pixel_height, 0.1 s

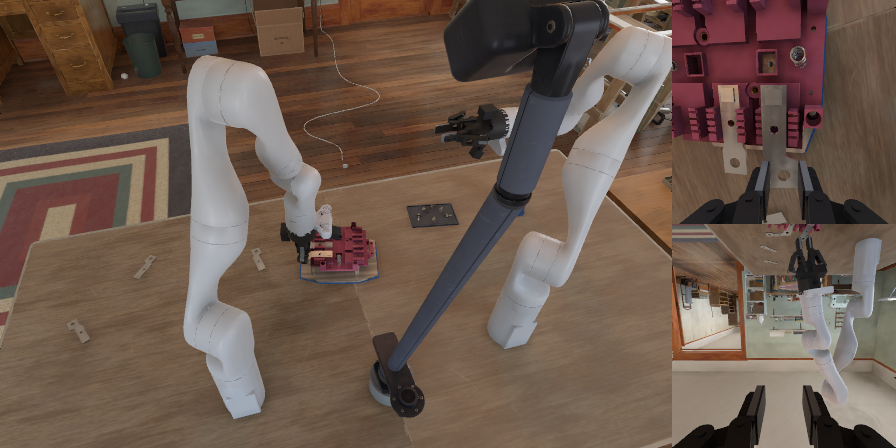R 270 623 933, -97 1 -24, 24 0 -97, 33. L -96 895 776, -2 99 17, 0 17 -99, 23. Camera 989, -1 71 70, 100 1 0

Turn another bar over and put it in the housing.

R446131367500500500500 L304253093500500500495
